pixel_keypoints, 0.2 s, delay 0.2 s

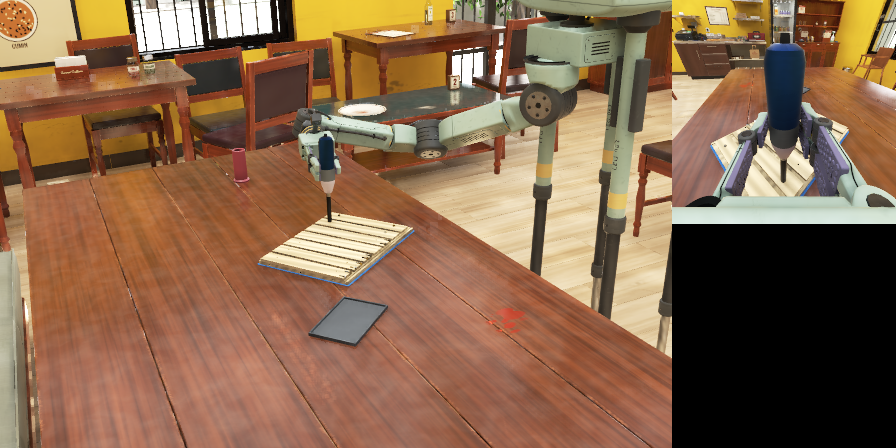R -22 -133 1690, 23 55 -80, -97 12 -19, 37. Base. Camera 690, -5 -92 -39

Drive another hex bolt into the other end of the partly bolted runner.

R480384500498417499481420501 B500500500
